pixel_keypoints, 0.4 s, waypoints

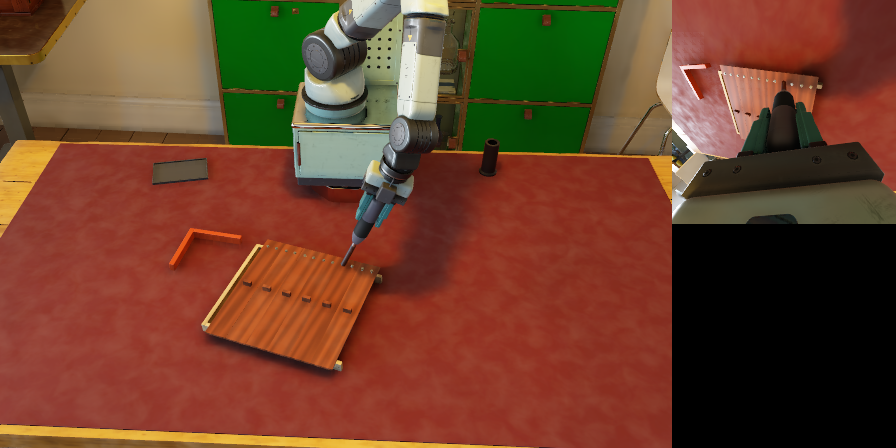R 72 -17 1503, -35 70 63, 93 35 13, 34. Camera 1129, -1 -77 -64

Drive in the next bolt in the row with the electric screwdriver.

R555420496529480498538485495
